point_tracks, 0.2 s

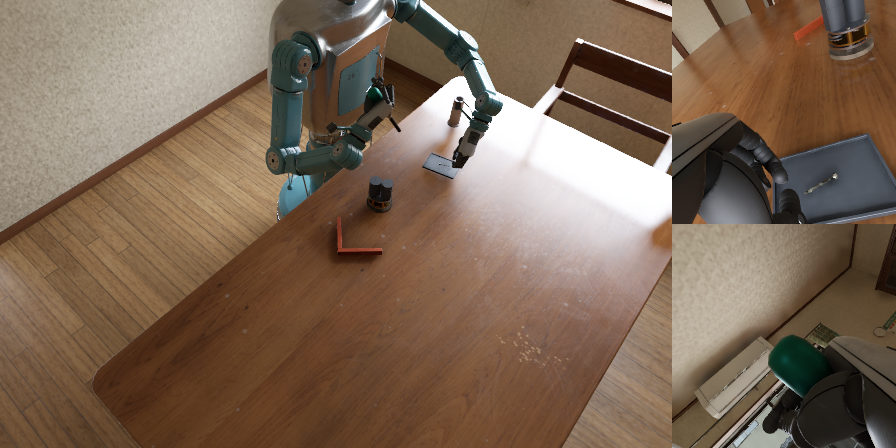R 115 -392 1387, 1 -98 19, 87 -8 -48, 0, tips 10 52 118, 20 35 117, 6 40 75. L 401 -209 1746, -29 51 81, 20 -79 57, 2, tips 18 -34 107, 18 -59 107, 7 -43 74. Base. Camera 2031, 1 -61 -79
0: (377.8, 120.0, 1.364)
1: (374.2, 79.0, 1.392)
2: (380.9, 77.4, 1.383)
3: (0.010, 0.052, 0.118)
4: (0.020, 0.035, 0.117)
5: (0.006, 0.040, 0.075)
10: (470.2, 139.1, 1.649)
11: (452.8, 159.5, 1.753)
12: (452.4, 164.1, 1.740)
13: (0.018, -0.034, 0.107)
14: (0.018, -0.059, 0.107)
15: (0.007, -0.043, 0.074)
base: (0.000, 0.000, 0.000)

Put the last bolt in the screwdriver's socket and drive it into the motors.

0: (377.8, 119.6, 1.363)
1: (374.1, 78.8, 1.392)
2: (380.9, 77.1, 1.382)
3: (0.020, 0.071, 0.108)
4: (0.023, 0.023, 0.109)
5: (0.007, 0.040, 0.071)
10: (462.9, 140.8, 1.658)
11: (446.4, 160.7, 1.763)
12: (445.7, 165.2, 1.751)
13: (0.018, -0.035, 0.107)
15: (0.007, -0.044, 0.074)
